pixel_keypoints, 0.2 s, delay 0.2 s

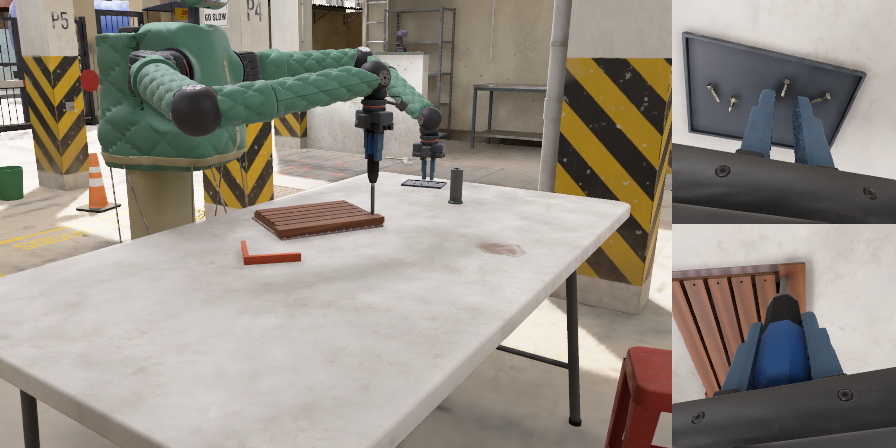R 102 -187 1697, 0 96 27, 57 22 -79, 31. L 337 -174 2271, 0 96 26, 92 10 -38, 17. Base. Camera 470, 0 -96 -27

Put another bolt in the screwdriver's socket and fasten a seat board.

R537334501533399493538400508 L591381501593430502586429500
